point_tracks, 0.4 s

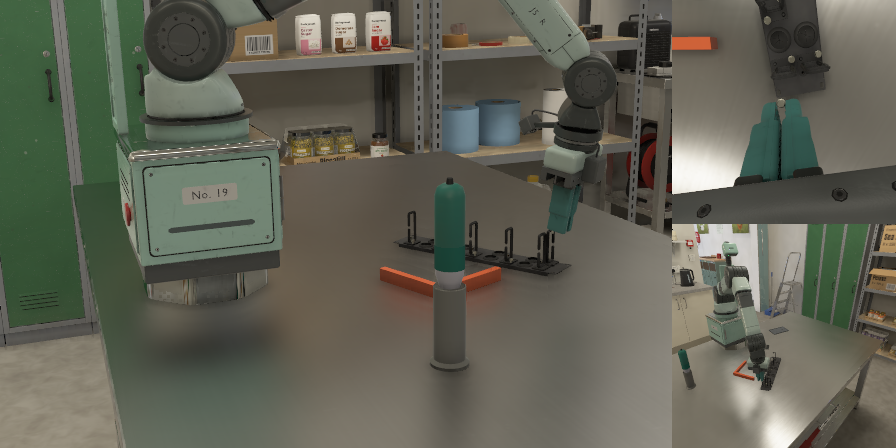R 340 -2 1358, -9 92 38, 64 -24 73, 6. Camera 449, -3 -96 -26
0: (574.1, 146.2, 1.313)
1: (555.3, 223.8, 1.348)
2: (563.1, 219.7, 1.367)

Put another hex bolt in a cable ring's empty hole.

0: (567.8, 178.4, 1.327)
1: (550.6, 253.8, 1.365)
2: (556.7, 250.4, 1.380)
